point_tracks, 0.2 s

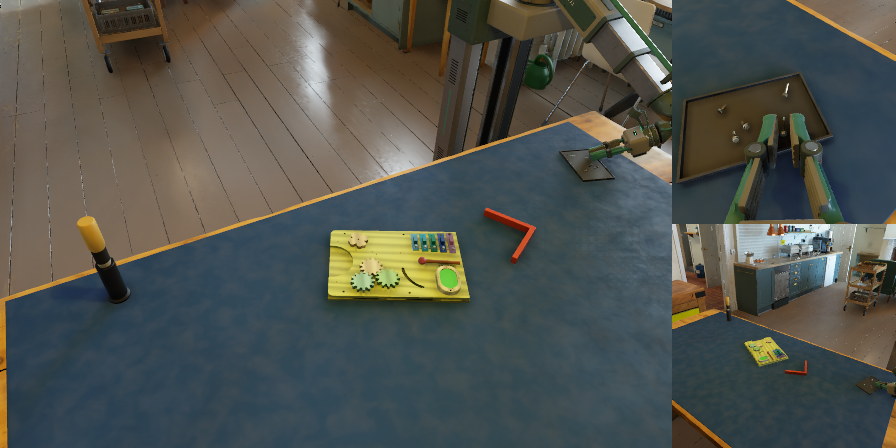R 769 -209 1485, -87 28 41, 14 -66 74, 12. Base. Camera 872, 0 -74 -67
0: (639.6, 138.3, 1.436)
1: (595.7, 155.5, 1.474)
2: (593.1, 149.6, 1.497)
base: (0.000, 0.000, 0.000)

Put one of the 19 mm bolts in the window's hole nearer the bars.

0: (639.3, 138.7, 1.437)
1: (595.2, 155.5, 1.476)
2: (593.0, 150.4, 1.496)
